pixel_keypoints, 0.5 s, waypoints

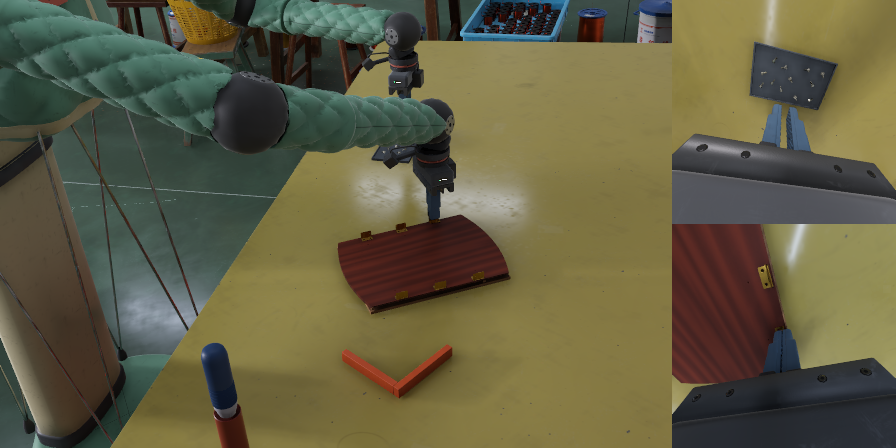R 204 -25 1599, 9 84 53, -27 -50 83, 0. L 171 -269 1875, 9 84 53, 34 -53 78, 9. Camera 1655, -9 -84 -54

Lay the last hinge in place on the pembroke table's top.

R595407501598486501594479501 L566266500570331502567340498
